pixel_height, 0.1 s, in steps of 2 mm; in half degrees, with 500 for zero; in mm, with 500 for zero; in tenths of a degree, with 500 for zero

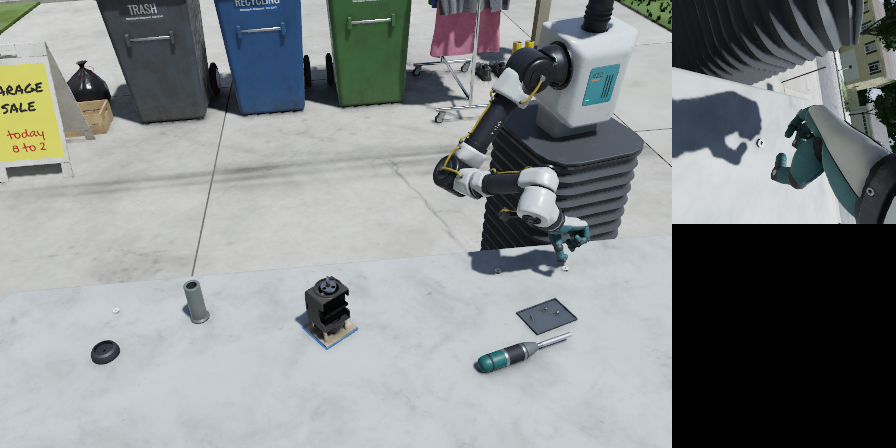R 536 940 1132, 32 91 -27, 66 -1 75, 15, tips 17 26 107, 17 68 108, 6 44 74, -10 40 66, -21 39 59. Base. Camera 1750, -3 58 81, 100 6 0

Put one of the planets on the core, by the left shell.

R569258399500498500499t500500500i500499500m500500500r500500500l500500500 B500500500
